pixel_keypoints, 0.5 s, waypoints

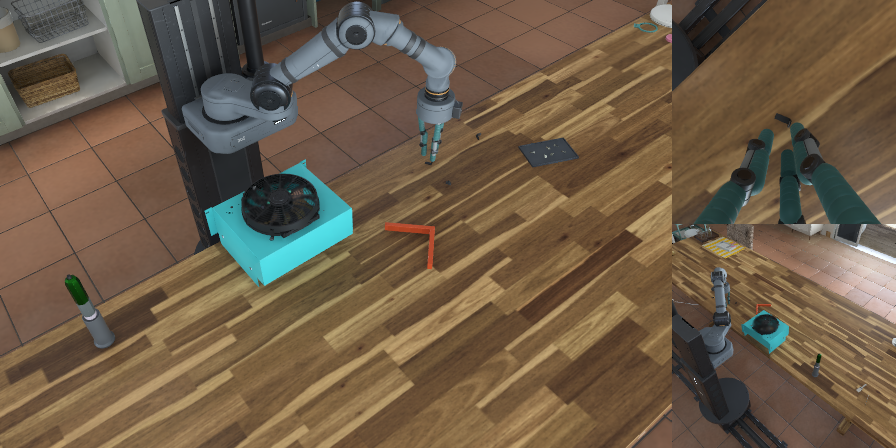R 275 -208 1774, 4 69 72, 76 -49 43, 24. Base. Camera 1205, -4 -69 -72

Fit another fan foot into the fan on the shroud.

R595344502587398502598389501 B500500500
